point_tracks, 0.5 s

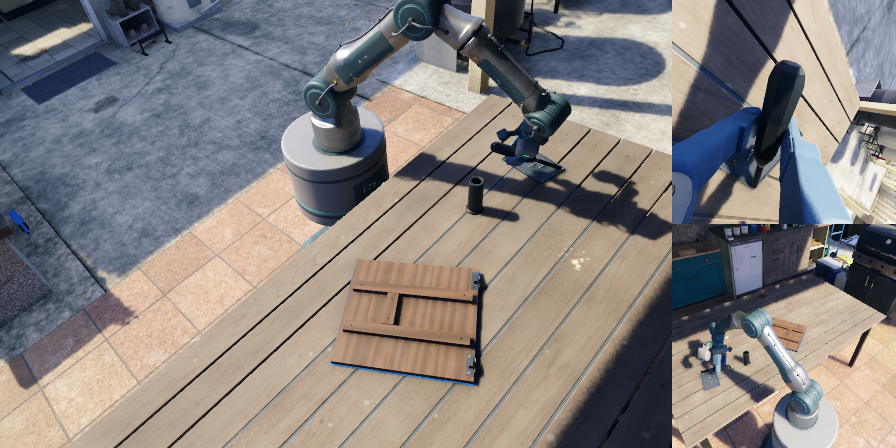R 501 -210 1385, 5 16 99, 23 -96 14, 29. Base. Camera 1770, -15 -68 -72
0: (528.6, 133.3, 1.266)
1: (512.7, 156.0, 1.381)
2: (515.8, 139.6, 1.388)
base: (0.000, 0.000, 0.000)

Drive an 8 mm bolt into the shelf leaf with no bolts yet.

0: (520.5, 133.7, 1.276)
1: (509.2, 153.5, 1.390)
2: (510.0, 146.9, 1.394)
